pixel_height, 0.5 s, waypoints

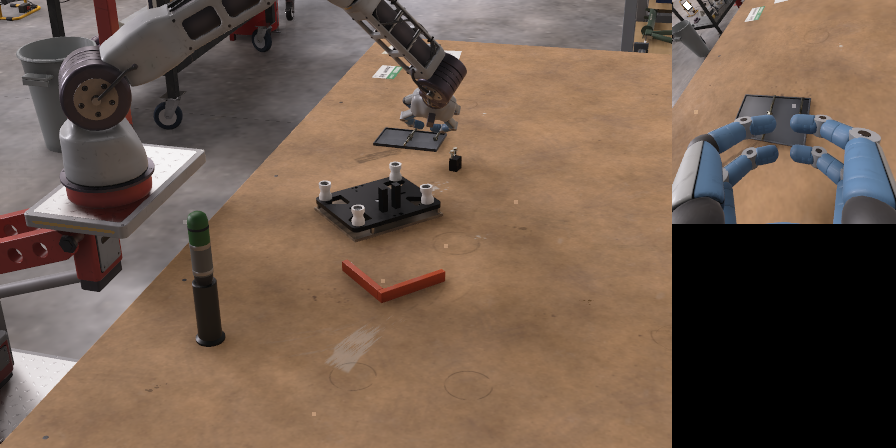R 171 854 2105, -5 66 75, 98 19 -11, 13, tips 18 -15 131, 18 14 130, -18 14 130, -18 -14 130. Base. Camera 928, -2 46 89, 100 4 0

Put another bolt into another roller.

R411124039442516512501t500500500i500500500m500500500r500500500 B500500500
